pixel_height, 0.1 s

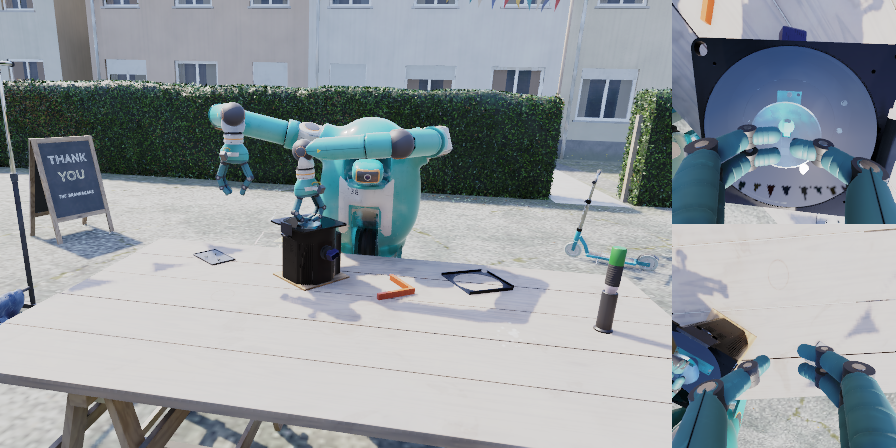R -311 290 1460, 1 100 0, -98 1 18, 29, tips 0 -24 145, 12 23 147, -12 23 147. L -76 395 1486, 9 100 0, -75 7 -66, 8, tips 0 14 128, 12 -11 130, -12 -10 130. Base. Camera 587, 1 26 97, 100 -3 0

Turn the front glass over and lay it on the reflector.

R234189297500500500501t500500500i500500500m500500500 L308221191500500500507t500504501i500498500m500496500 B500500500
